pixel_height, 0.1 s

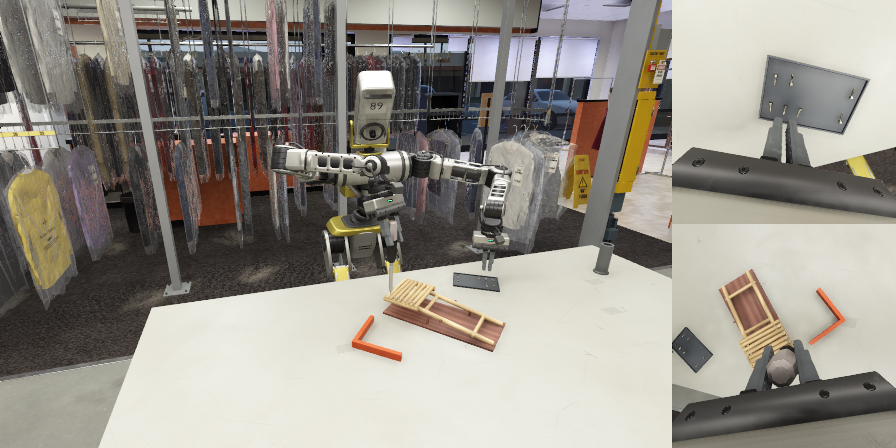R 152 386 941, 25 92 -29, -78 1 -63, 27. L 512 581 1158, 0 100 0, -95 1 31, 7. Base. Camera 630, -1 34 94, 100 2 0

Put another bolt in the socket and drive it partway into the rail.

R394240241500500500473 L485272026500500500502 B500500500
